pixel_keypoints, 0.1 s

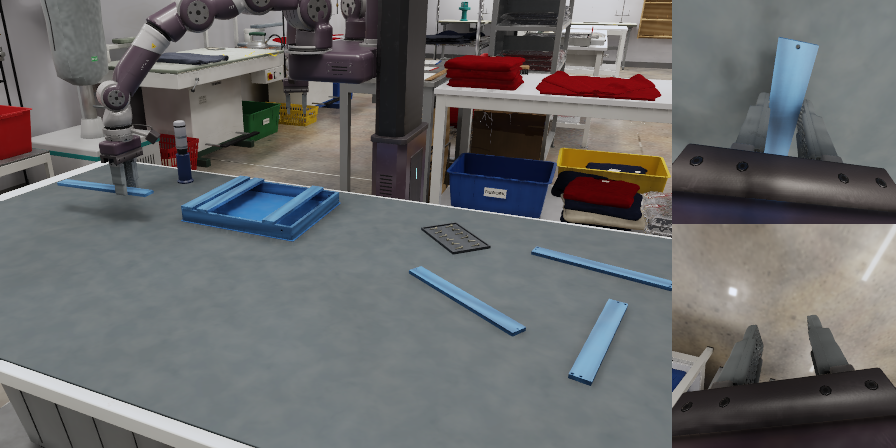R -153 -440 2204, 0 93 38, -100 4 -9, 50. L -516 -90 1401, 0 93 38, -35 36 -87, 32. Base. Camera 532, 0 -92 -38

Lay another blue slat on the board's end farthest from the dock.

R459283500 L285373500286448503296441497 B484500500
